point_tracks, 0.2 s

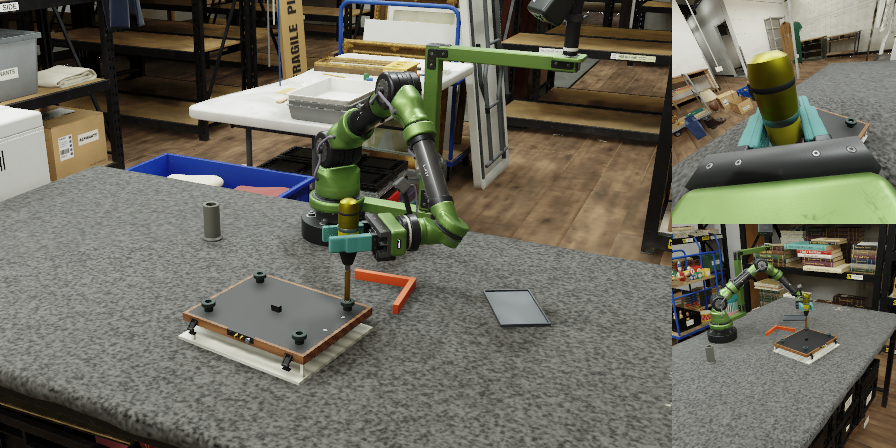R -6 26 1417, -97 8 -22, -24 -35 91, 41. Camera 731, 1 -93 -36
0: (396.5, 232.5, 1.444)
1: (335.7, 244.5, 1.390)
2: (327.6, 231.7, 1.445)

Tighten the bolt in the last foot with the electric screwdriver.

0: (396.7, 233.0, 1.444)
1: (335.2, 244.1, 1.394)
2: (328.4, 233.3, 1.441)
